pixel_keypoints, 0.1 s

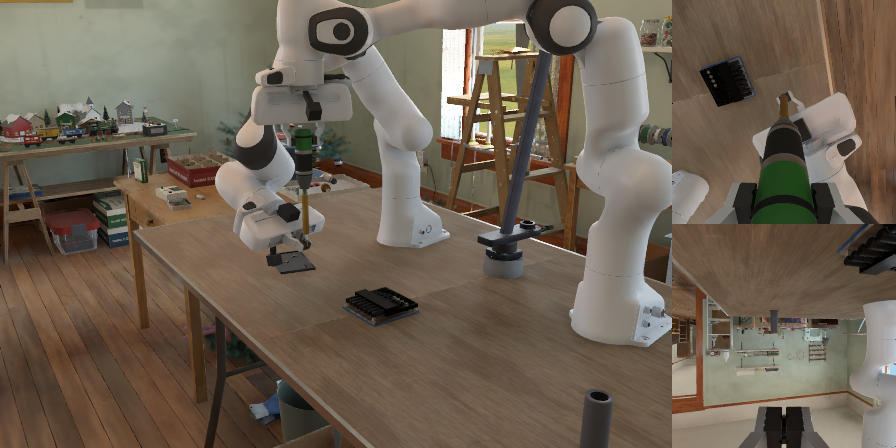R -70 43 1409, 67 56 -50, 69 -23 68, 3. L -66 -171 1334, 2 96 28, -96 10 -26, 35. Camera 635, -2 -96 -30

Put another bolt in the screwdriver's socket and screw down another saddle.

R428485495463529500468526497 L465281500461372503472371496
